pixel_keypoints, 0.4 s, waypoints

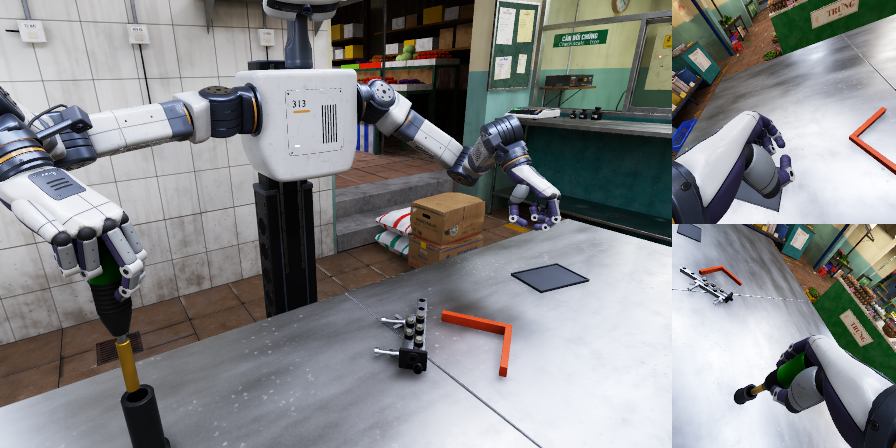R -258 67 455, 4 92 39, 95 9 -31, 28, tips 16 27 124, 24 69 125, 6 71 125, -10 43 56, -22 42 51. L 408 14 841, -15 98 15, -76 -21 62, 4, tips 18 -33 106, 18 -61 108, 6 -43 74, -10 -40 66, -21 -39 59. Camera 474, -2 -94 -35

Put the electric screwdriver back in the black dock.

R245435502265583497287588507t501524492i498490498m499487496r499499500l500500500 L705424501687506498696509503t500500500i500500500m500500500r500500500l501500500
